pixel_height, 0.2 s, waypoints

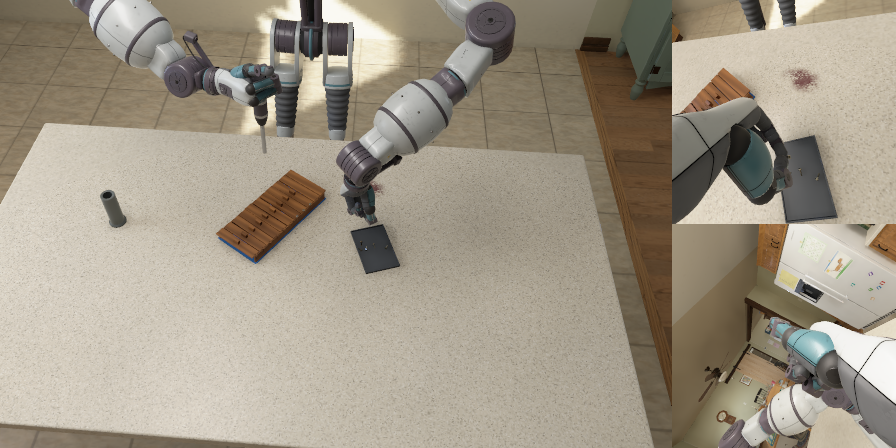R -95 862 1131, 95 -13 28, 28 0 -96, 0, tips 86 116 98, 32 47 83, 7 43 73. L 94 1297 1067, 30 89 -34, 45 -44 -78, 0, tips 24 -48 133, 28 -65 135, 9 -55 86. Base. Camera 1376, 1 77 63, 100 -1 0

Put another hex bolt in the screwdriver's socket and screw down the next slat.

R289072515500500501500t497502500i500502496m500503496 L363219085488513495500t500499499i500501499m500500500 B500500500
